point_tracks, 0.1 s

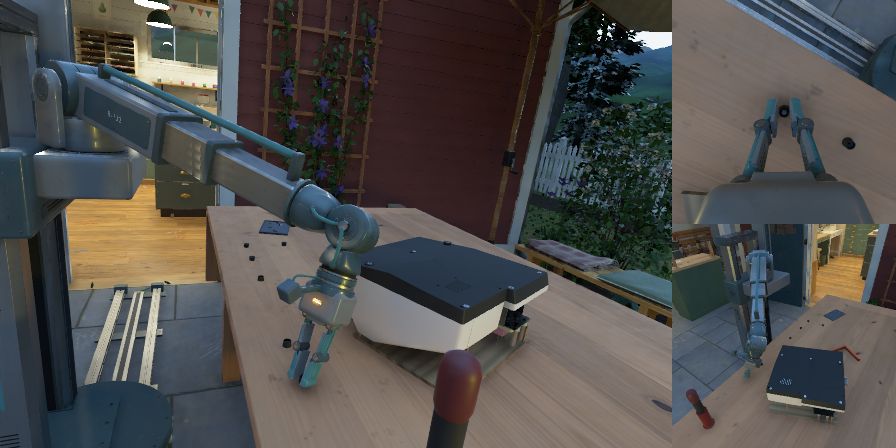R -49 225 599, -33 94 -4, -76 -24 60, 15. Base. Camera 1163, 10 -96 -26
0: (328.9, 295.8, 0.604)
1: (311.1, 376.4, 0.589)
2: (294.8, 365.8, 0.610)
base: (0.000, 0.000, 0.000)

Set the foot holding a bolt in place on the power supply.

0: (329.6, 288.8, 0.601)
1: (310.6, 368.9, 0.587)
2: (296.5, 359.9, 0.605)
